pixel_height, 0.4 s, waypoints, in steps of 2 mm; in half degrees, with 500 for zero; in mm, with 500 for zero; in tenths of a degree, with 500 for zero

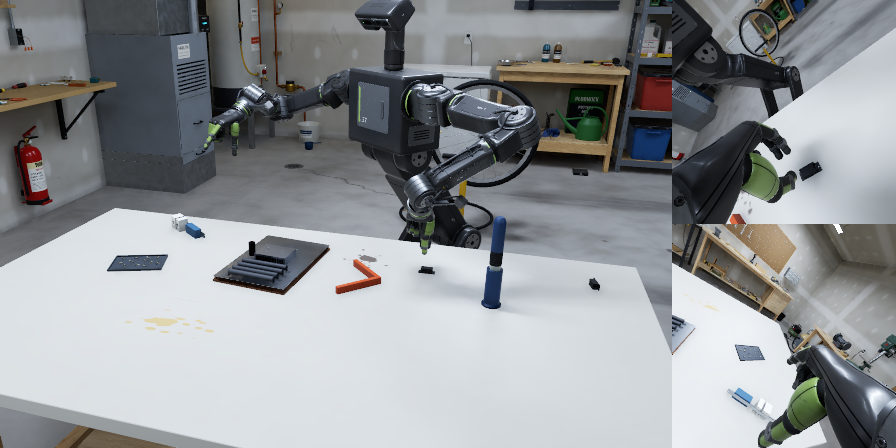R -365 458 1837, -23 94 -26, -62 -34 -70, 72, tips 15 -12 123, 15 106 123, 6 43 75, -10 40 66, -21 39 59. L 245 642 1485, 0 100 1, -21 1 -98, 25, tips 16 -31 123, 23 -71 125, 6 -71 124, -10 -40 64, -21 -39 58. Base. Camera 1476, 0 36 93, 100 0 0

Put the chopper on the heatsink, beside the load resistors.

R219149509500500500501t500500500i500501500m500500500r500500500l500500499 L426250412500503500511t500510502i501498501m500499501r500500502l500500502 B500500500
